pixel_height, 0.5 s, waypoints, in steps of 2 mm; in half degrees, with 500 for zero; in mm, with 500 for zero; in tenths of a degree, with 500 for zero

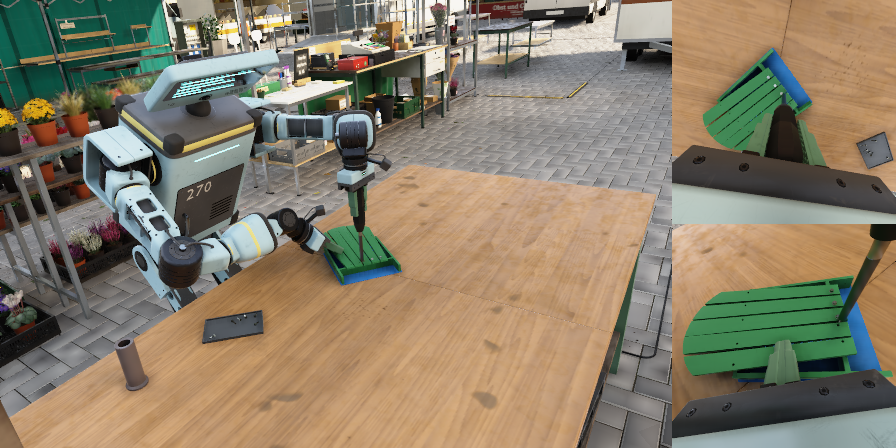R -54 678 1304, 70 64 32, 42 -1 -91, 0. L 15 525 1238, -1 100 1, -58 0 -81, 33. Base. Camera 1484, -4 41 91, 100 9 0

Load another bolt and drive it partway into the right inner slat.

R337249402500500501500 L357208480499500500467 B500500500
